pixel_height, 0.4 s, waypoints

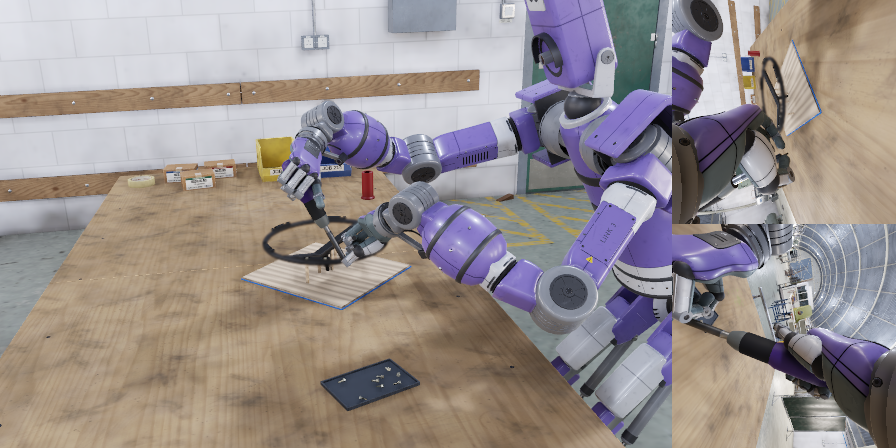R -118 363 1200, -62 71 -34, 28 -21 -94, 0, tips 66 95 79, 21 39 86, 5 32 75, -11 26 60. L -6 489 1206, -77 63 3, -11 -10 -99, 4, tips 17 -33 106, 18 -61 108, 6 -44 74, -10 -40 66. Base. Camera 646, -1 32 95, 100 4 0

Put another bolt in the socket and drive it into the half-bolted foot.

R278197294500499500500t498500501i500500493m501503491r500504494 L346259161500500500499t500500500i500500500m500500500r500500500 B500500500
